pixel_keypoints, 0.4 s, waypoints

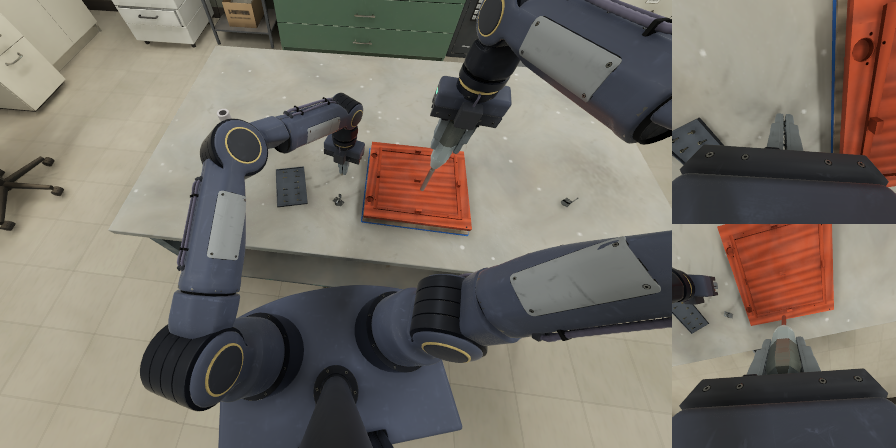R 223 -161 514, -1 45 89, 97 23 -11, 34. L 24 -176 828, 1 45 89, 92 34 -18, 2. Base. Camera 691, 0 -45 -89

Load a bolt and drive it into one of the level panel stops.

R638296497603377494614380501 L500368467509410472504410470 B500500500
